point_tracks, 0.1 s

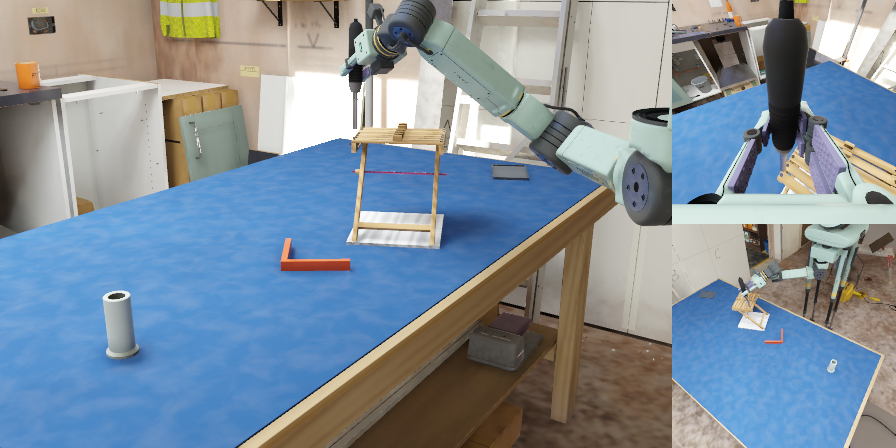R 38 -320 1531, -39 16 90, 91 -9 41, 28. Base. Camera 529, -1 -95 -32
0: (379.3, 46.5, 1.423)
1: (342.9, 68.5, 1.522)
2: (363.7, 68.3, 1.541)
base: (0.000, 0.000, 0.000)

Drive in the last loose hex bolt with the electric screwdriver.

0: (377.7, 49.0, 1.404)
1: (347.3, 66.7, 1.510)
2: (356.3, 66.1, 1.518)
